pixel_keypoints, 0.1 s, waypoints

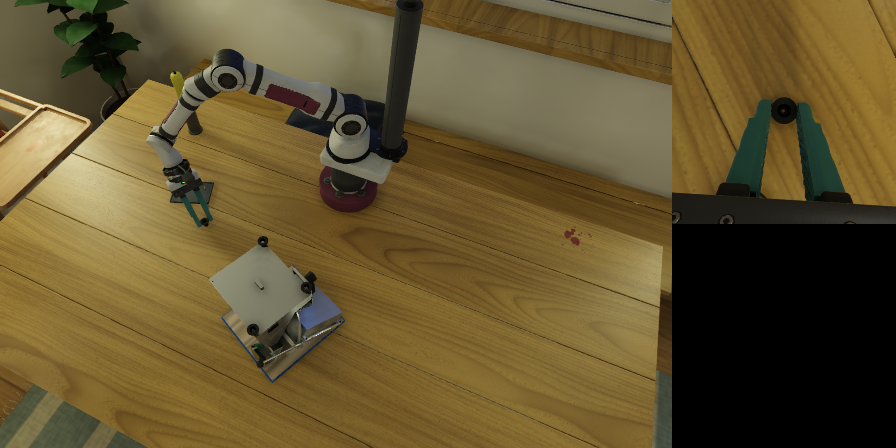R -366 -12 1245, 28 81 52, -82 48 -32, 23. Camera 1054, -1 -56 -83

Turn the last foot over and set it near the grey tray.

R348439502372490500365495506
